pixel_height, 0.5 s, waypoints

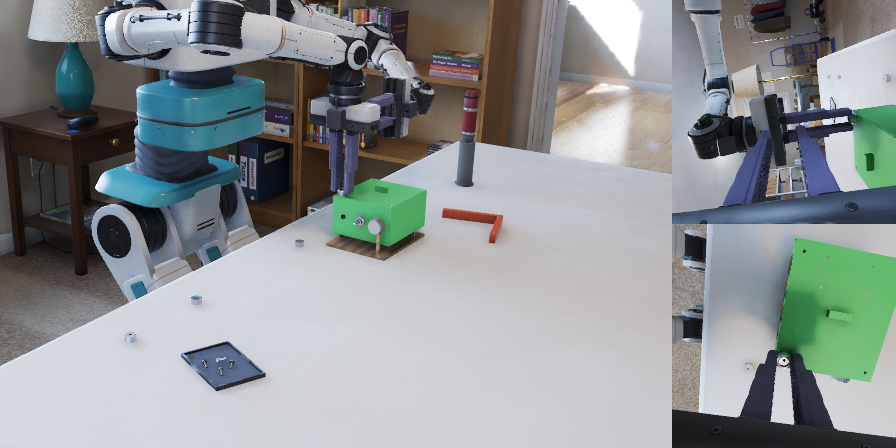R 29 494 1612, 0 100 0, 86 0 -51, 17. L 70 385 1732, -52 0 -86, 0 100 0, 30. Camera 615, 1 34 94, 100 -3 0

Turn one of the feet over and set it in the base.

R341185119500500500483 L363117230
